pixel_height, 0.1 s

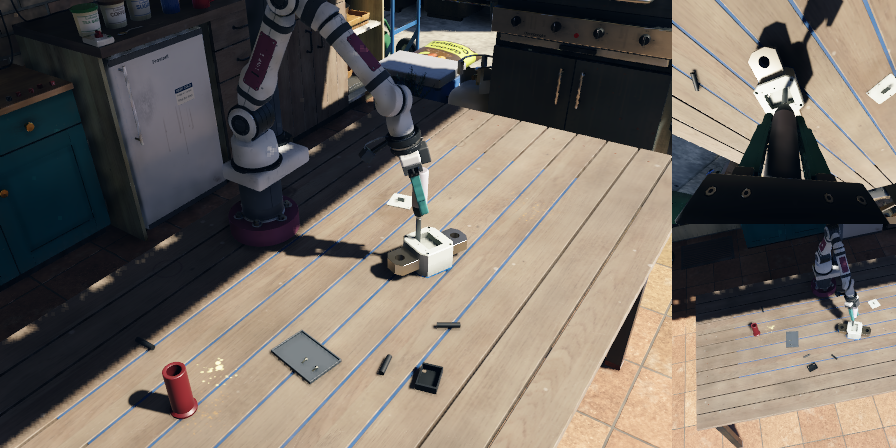R 150 710 1130, 25 97 1, -6 0 100, 33. Camera 860, -2 56 83, 100 4 0

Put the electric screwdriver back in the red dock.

R421203146500500500467
